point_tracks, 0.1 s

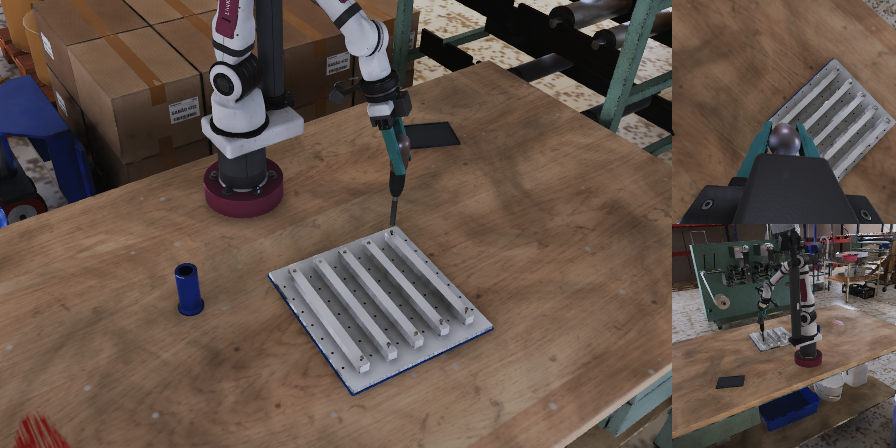R 122 -115 1304, 29 79 54, -32 61 -72, 34. Camera 968, 3 -76 -65
0: (384.7, 102.8, 1.239)
1: (405.1, 152.5, 1.323)
2: (397.6, 168.6, 1.284)

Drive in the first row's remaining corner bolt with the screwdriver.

0: (384.5, 105.3, 1.243)
1: (402.5, 159.7, 1.314)
2: (399.8, 165.7, 1.300)
